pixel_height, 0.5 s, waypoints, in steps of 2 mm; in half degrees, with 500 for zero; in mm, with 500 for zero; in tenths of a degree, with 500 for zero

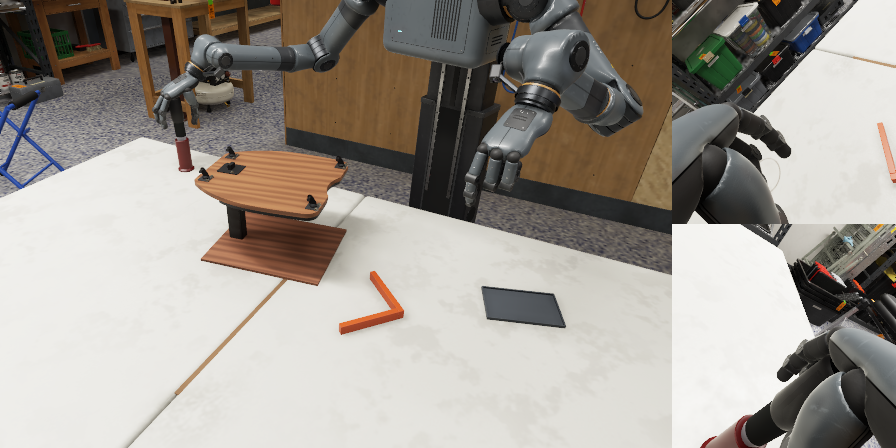R -443 495 1311, -7 100 -4, -85 -8 -52, 70, tips 16 3 123, 28 90 124, 6 90 125, -13 40 67. L 254 353 663, 0 100 0, 66 0 75, 46, tips 16 -4 122, 27 -89 124, 6 -44 75, -13 -41 66. Base. Camera 1406, 1 54 84, 100 -2 0

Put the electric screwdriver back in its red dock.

R174096491500500500501t500499500i500500500m500501500r500499500 L489189527500500500499t500500500i500500500m500500500r500500499 B500500500
